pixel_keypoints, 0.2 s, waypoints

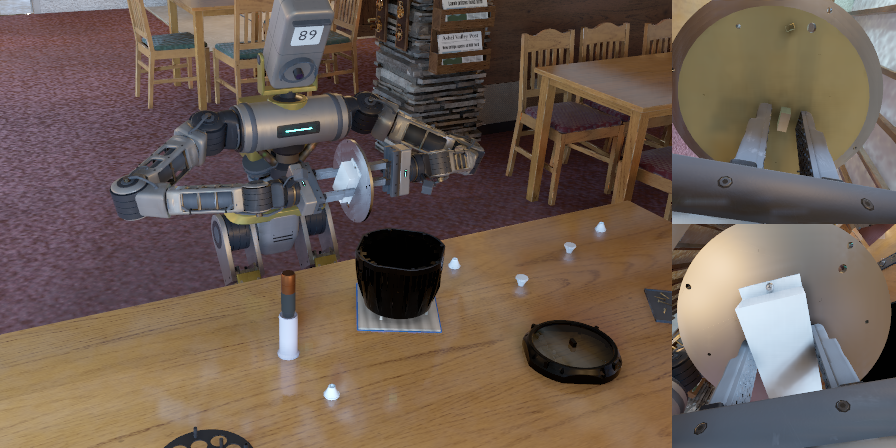R 19 -94 1756, 90 -17 40, 36 80 -48, 49. L 54 -108 1769, -90 17 -40, 1 -91 -41, 24. Base. Camera 991, 2 -90 -44

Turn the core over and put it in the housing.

R459448500503421498512450501 L568417500523421503522433497 B500500500
